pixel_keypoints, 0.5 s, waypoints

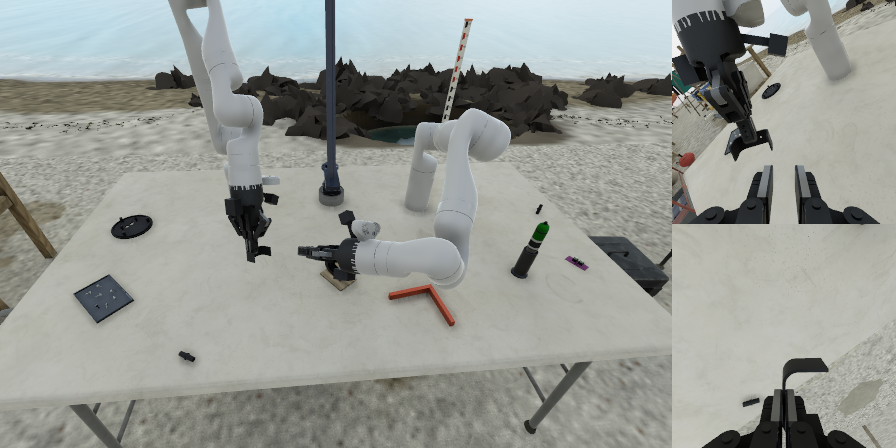R -207 49 800, 3 97 24, 84 11 -53, 2. L -60 64 767, -81 -3 58, 58 7 81, 18. Camera 741, 2 -78 -62

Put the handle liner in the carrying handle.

R411456501413527498417529503 L497559530460542519450549519
